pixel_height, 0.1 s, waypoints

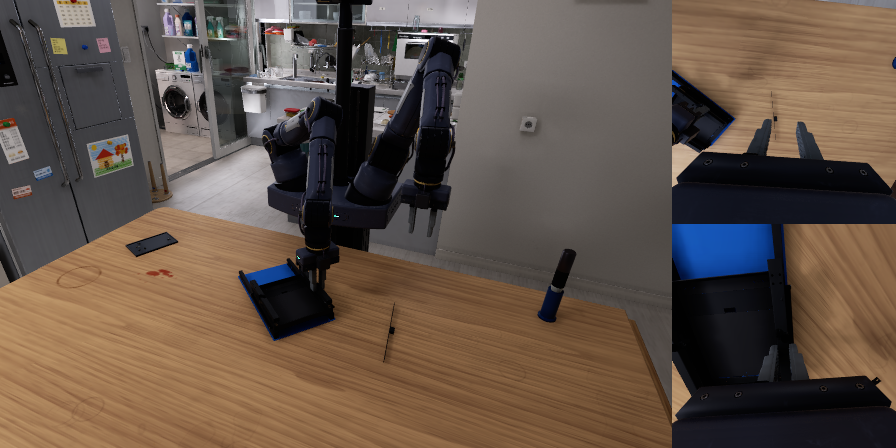R -35 660 903, 0 100 -1, 88 0 48, 14. L 226 460 875, 0 100 0, 93 0 -37, 35. Base. Camera 723, 1 46 89, 100 -3 0

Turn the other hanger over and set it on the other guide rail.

R316284063501500500517 L419229262500500500500 B500500500
